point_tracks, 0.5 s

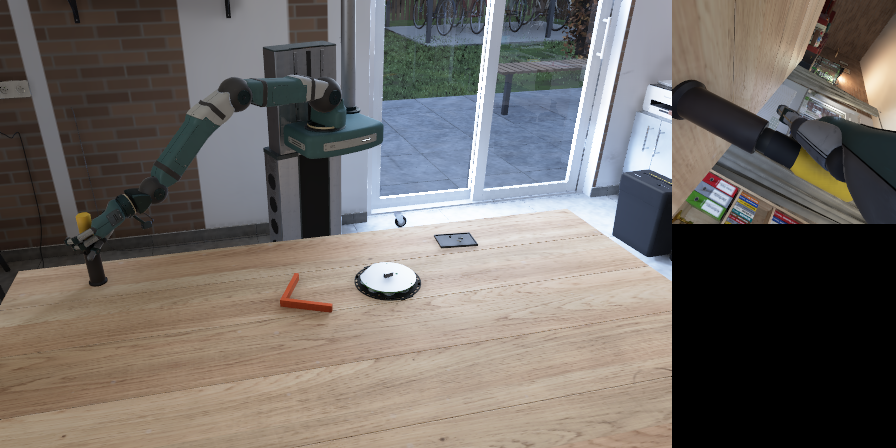R -682 36 1443, -94 33 10, 5 41 -91, 0, tips 65 96 79, 23 80 105, 5 84 111. Base. Camera 803, -1 -89 -45
0: (114.1, 221.6, 1.431)
1: (74.0, 235.3, 1.452)
2: (71.1, 238.6, 1.434)
3: (0.065, 0.096, 0.079)
4: (0.023, 0.080, 0.105)
5: (0.005, 0.084, 0.111)
base: (0.000, 0.000, 0.000)

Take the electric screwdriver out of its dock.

0: (111.7, 221.3, 1.438)
1: (72.1, 234.7, 1.460)
2: (69.1, 238.0, 1.441)
3: (0.065, 0.096, 0.080)
4: (0.023, 0.075, 0.103)
5: (0.005, 0.079, 0.108)
